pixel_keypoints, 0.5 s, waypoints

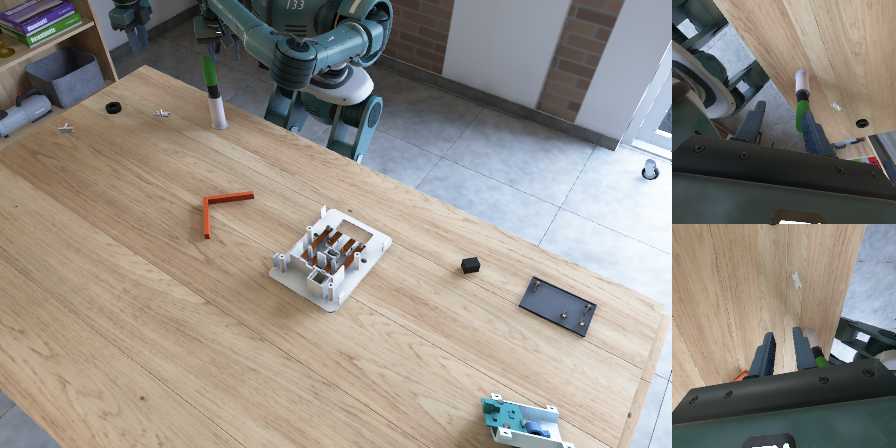R -522 -473 1438, 1 66 75, 34 -70 62, 24. L -289 -436 1399, -2 44 90, -98 16 -10, 48. Base. Camera 1027, 0 -66 -75

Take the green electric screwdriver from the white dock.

R292171500301242500310230500 L361190543357239543383237541 B500500500
